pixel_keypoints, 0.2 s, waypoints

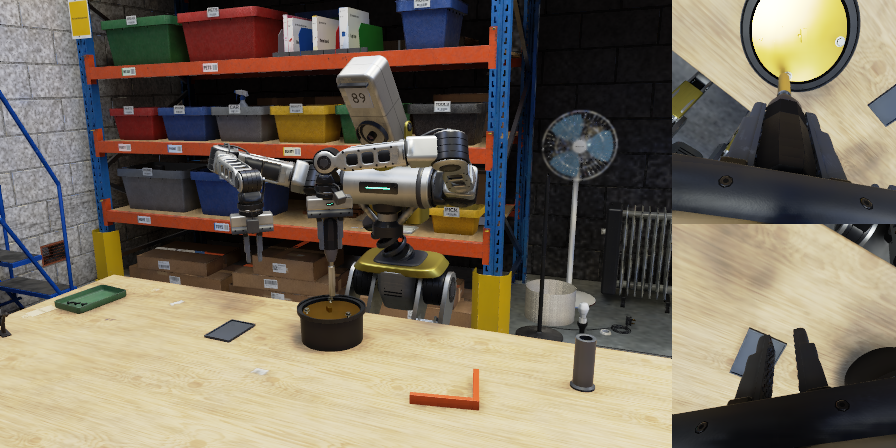R -222 90 1572, 4 97 23, 98 -8 20, 19. L -13 50 1447, 3 97 23, -100 5 -8, 34. Base. Camera 602, -3 -97 -23

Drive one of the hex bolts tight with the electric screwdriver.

R415484500 L490460499483531499500531498
